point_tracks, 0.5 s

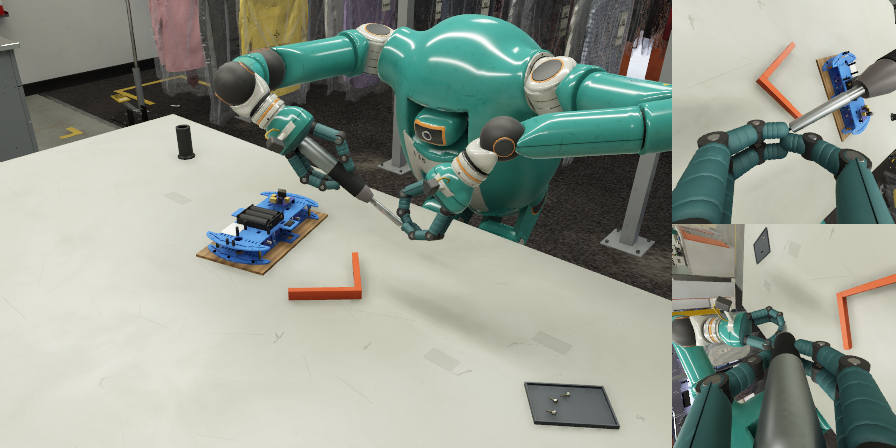R 8 -90 1073, 76 63 14, -61 62 49, 21, tips 0 -19 145, 12 19 146, -12 19 146. L 124 8 1101, -61 62 50, -49 -79 37, 0, tips 0 5 129, 12 -4 130, -12 -3 130. Base. Camera 651, 0 -88 -48
0: (286.2, 126.5, 1.056)
1: (346.7, 163.6, 1.063)
2: (332.3, 179.3, 1.083)
3: (0.000, -0.019, 0.145)
4: (0.012, 0.019, 0.146)
5: (-0.012, 0.019, 0.146)
10: (451.3, 184.0, 1.041)
11: (401.1, 223.0, 1.105)
12: (407.1, 231.9, 1.097)
13: (0.000, 0.005, 0.129)
14: (0.012, -0.004, 0.130)
15: (-0.012, -0.003, 0.130)
base: (0.000, 0.000, 0.000)

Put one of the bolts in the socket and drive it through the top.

0: (286.0, 125.9, 1.056)
1: (343.9, 165.9, 1.066)
2: (334.6, 176.1, 1.079)
3: (0.000, 0.006, 0.133)
4: (0.012, -0.004, 0.136)
5: (-0.012, -0.001, 0.138)
10: (450.8, 184.5, 1.042)
11: (398.4, 220.3, 1.108)
12: (408.8, 235.6, 1.095)
13: (0.000, 0.017, 0.130)
14: (0.012, -0.015, 0.131)
15: (-0.012, -0.015, 0.131)
